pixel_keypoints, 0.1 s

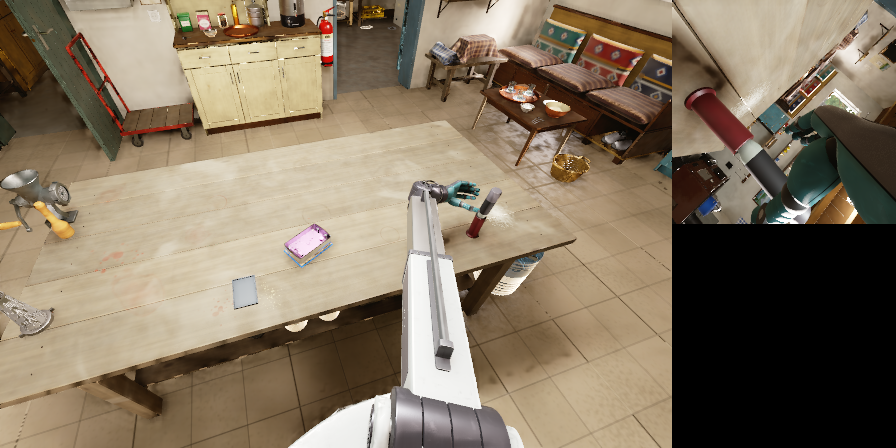R 504 -77 1092, 93 34 -16, 32 -49 81, 93, tips 15 -9 122, 21 103 119, 4 105 123, -12 106 120, -29 101 99. Base. Camera 905, 0 -68 -73

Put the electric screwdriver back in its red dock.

R599447503631473503630453503t500499500i500500500m500500500r500500500l501500500 B500500500
